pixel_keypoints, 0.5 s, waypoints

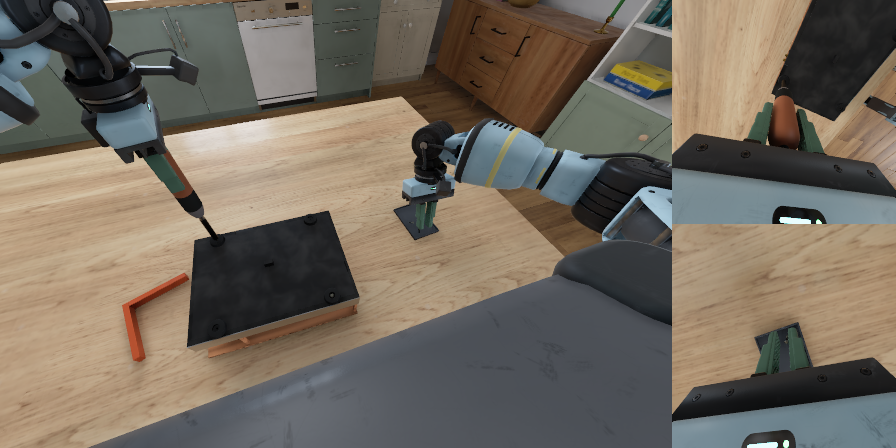R 229 -3 631, 10 85 52, -97 21 -15, 14. L -260 -76 388, -1 60 80, 48 71 -52, 32. Base. Head -18 53. Camera 550, 0 -60 -80

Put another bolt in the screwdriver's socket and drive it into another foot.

R591432500 L287320513339436532338425489 B500500500 E501500
